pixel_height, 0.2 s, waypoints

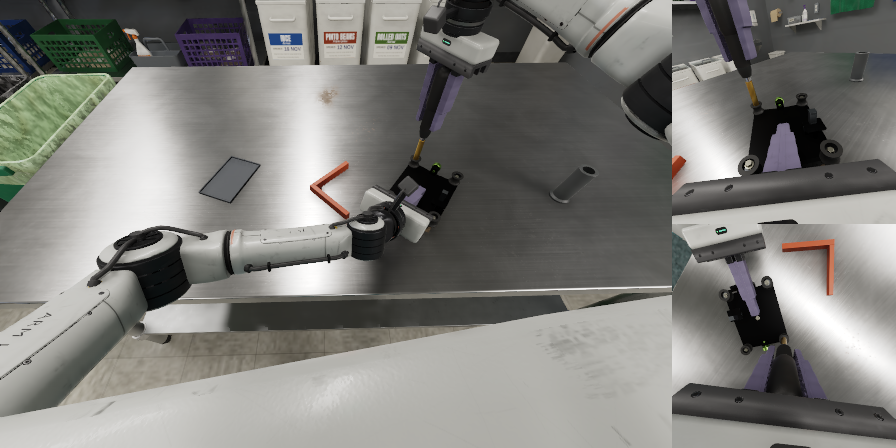R 206 326 501, 0 100 1, -52 -1 85, 34. L 196 446 392, 57 40 72, 78 0 -62, 0. Camera 490, 0 83 56, 100 0 0

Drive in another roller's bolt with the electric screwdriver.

R428121158500500500490 L417192043499500500500
